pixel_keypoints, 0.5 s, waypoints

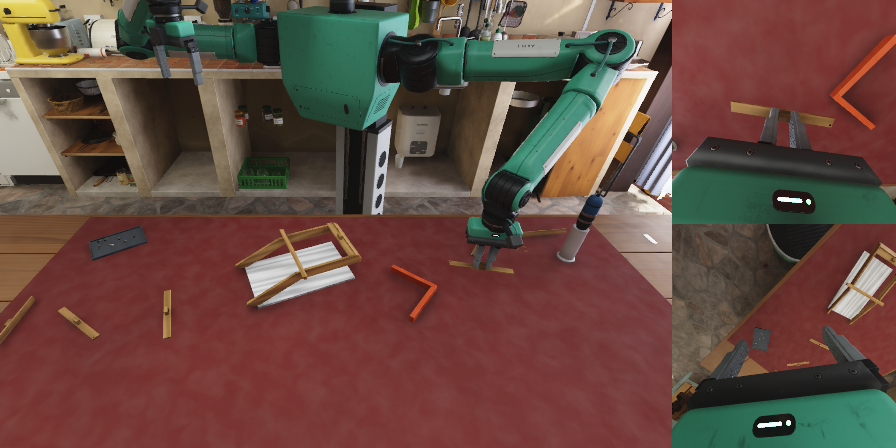R -386 -371 888, -1 80 60, 85 32 -41, 110. L 363 97 880, -1 80 59, -98 -12 15, 17. Base. Camera 700, 1 -80 -60

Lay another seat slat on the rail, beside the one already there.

R333197500 L573469537563525539573531530 B500500500
